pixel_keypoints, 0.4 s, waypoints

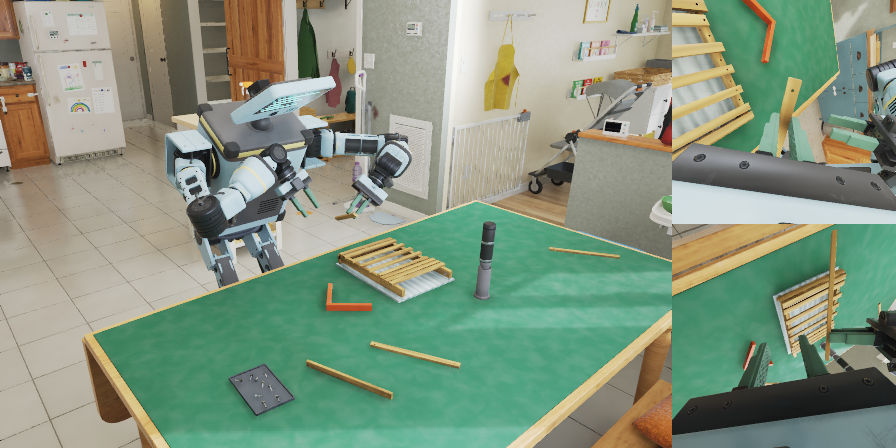R -84 -48 1720, 56 80 20, 71 -59 37, 40. L 55 -37 1734, -59 78 -20, -76 -62 -18, 15. Base. Camera 804, 0 -93 -37

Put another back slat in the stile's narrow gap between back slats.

R433444459445501465461482468 L533442474520492499525495496
